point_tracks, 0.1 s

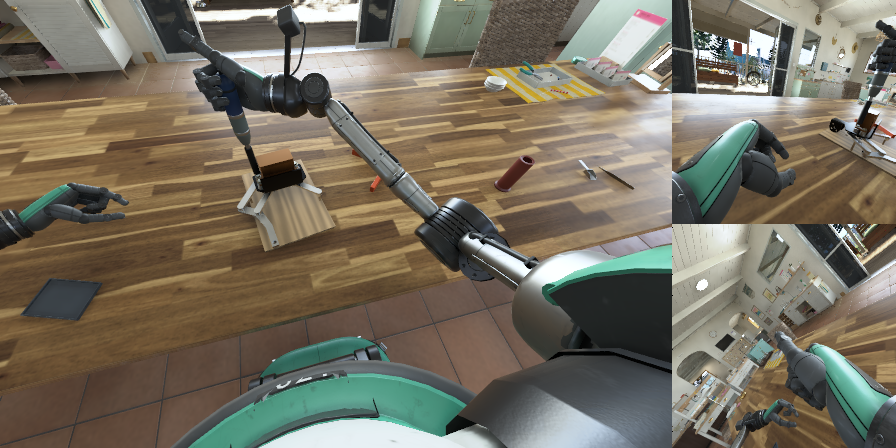R -253 -223 373, -87 42 -26, -50 -74 45, 0, tips 66 95 80, 22 35 64, 5 35 70, -11 30 65, -29 45 75. L -502 -36 519, 76 17 63, 4 95 -30, 7, tips 14 -31 124, 15 -63 125, 7 -44 74, -10 -40 66, -21 -39 59. Base. Head -14 49. Camera 505, 3 -55 -84
0: (252.5, 71.0, 0.404)
1: (184.4, 91.9, 0.369)
2: (182.1, 86.2, 0.378)
3: (0.066, 0.095, 0.080)
4: (0.022, 0.035, 0.064)
5: (0.005, 0.035, 0.070)
6: (-0.011, 0.030, 0.065)
7: (-0.029, 0.045, 0.075)
10: (35.0, 194.7, 0.443)
11: (116.6, 213.0, 0.515)
12: (119.5, 202.1, 0.523)
13: (0.014, -0.031, 0.124)
14: (0.015, -0.063, 0.125)
15: (0.007, -0.044, 0.074)
16: (-0.010, -0.040, 0.066)
17: (-0.021, -0.039, 0.059)
base: (0.000, 0.000, 0.000)
head: (-0.245, 0.854)

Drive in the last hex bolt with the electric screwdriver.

0: (252.6, 72.3, 0.405)
1: (184.9, 93.8, 0.371)
2: (182.6, 88.0, 0.379)
3: (0.064, 0.096, 0.080)
4: (0.022, 0.038, 0.060)
5: (0.005, 0.038, 0.063)
6: (-0.011, 0.033, 0.061)
7: (-0.029, 0.045, 0.074)
10: (34.9, 194.6, 0.443)
11: (116.5, 213.1, 0.514)
12: (119.5, 202.1, 0.523)
13: (0.015, -0.031, 0.124)
head: (-0.244, 0.854)
